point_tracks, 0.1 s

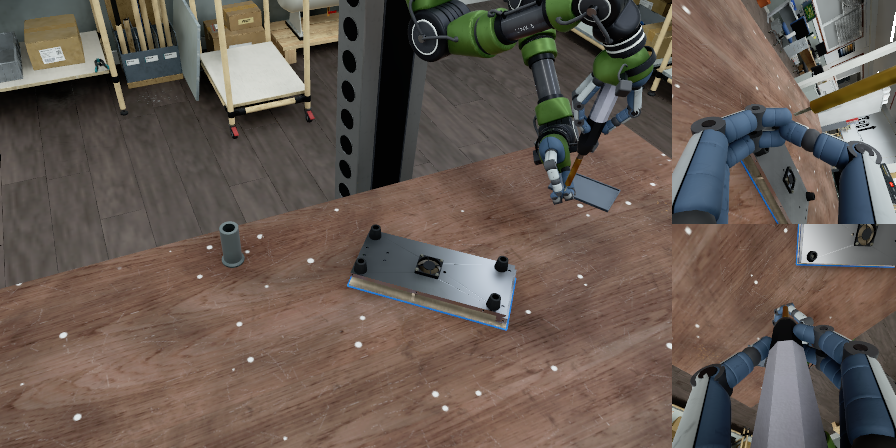R 461 -177 1057, -7 71 70, -97 -21 11, 19, tips 0 -17 145, 12 17 145, -12 19 145. L 441 -54 1178, -11 81 -57, -54 -53 -65, 0, tips 0 4 129, 12 -2 131, -12 -5 131. Base. Camera 1683, 2 -73 -68
0: (623.4, 62.0, 0.973)
1: (606.9, 125.2, 1.055)
2: (584.6, 121.1, 1.059)
3: (0.000, -0.017, 0.145)
4: (0.012, 0.017, 0.145)
5: (-0.012, 0.019, 0.145)
10: (553.1, 150.2, 1.246)
11: (557.5, 192.5, 1.171)
12: (560.5, 198.2, 1.184)
13: (0.000, 0.004, 0.129)
14: (0.012, -0.002, 0.131)
15: (-0.012, -0.005, 0.131)
base: (0.000, 0.000, 0.000)

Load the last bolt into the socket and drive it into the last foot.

0: (627.0, 55.3, 0.964)
1: (605.7, 118.6, 1.047)
2: (591.8, 116.1, 1.050)
3: (0.000, 0.010, 0.130)
4: (0.012, -0.006, 0.135)
5: (-0.012, -0.003, 0.136)
10: (553.2, 150.1, 1.246)
11: (557.6, 192.4, 1.171)
12: (560.6, 198.2, 1.184)
13: (0.000, 0.004, 0.130)
14: (0.012, -0.004, 0.131)
15: (-0.012, -0.004, 0.130)
